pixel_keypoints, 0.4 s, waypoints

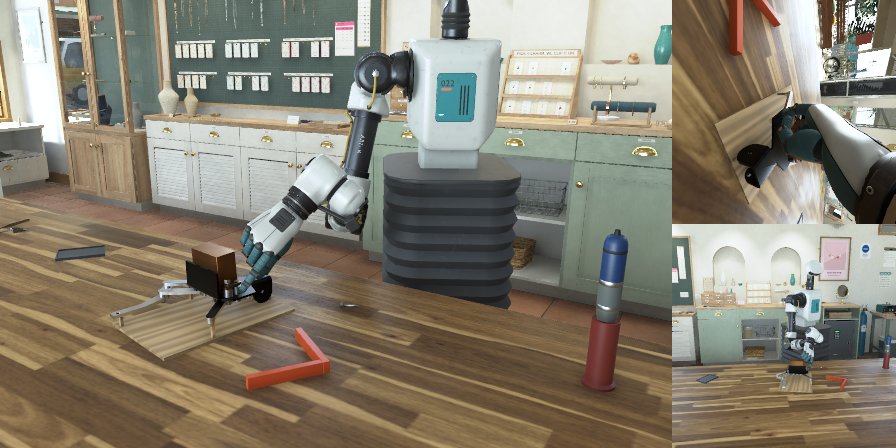R -156 90 1141, -51 71 49, -40 31 -86, 0, tips 33 78 94, 29 110 121, 5 41 64, -10 38 59, -21 37 55. Base. Camera 474, 0 -96 -27

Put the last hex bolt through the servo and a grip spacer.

R459461466t500500500i500501500m500500501r500500500l499501500 B500500500
